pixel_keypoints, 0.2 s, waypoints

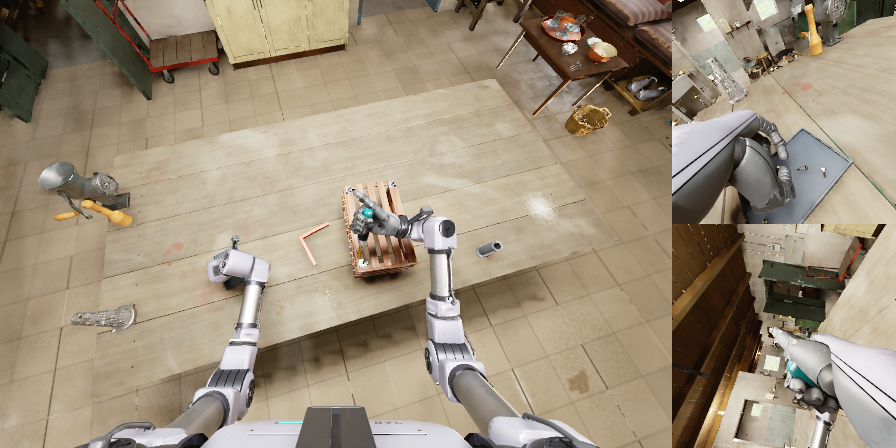R 39 3 546, -73 33 -60, -64 -63 44, 0, tips 68 94 79, 21 32 69, 5 29 62, -10 28 60, -27 39 71. L -407 156 846, -5 17 98, 97 -21 8, 1, tips 16 -35 109, 22 -57 109, 5 -44 74, -11 -40 66, -27 -38 60. Base. Head 0 69. Camera 869, 0 -36 -93

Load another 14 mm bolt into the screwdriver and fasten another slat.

R545479499519506496511496502t496501500i500502495m500504496r500503496l500501497 L377561501397558501388561500t500500500i500500500m500500500r500500500l500500500
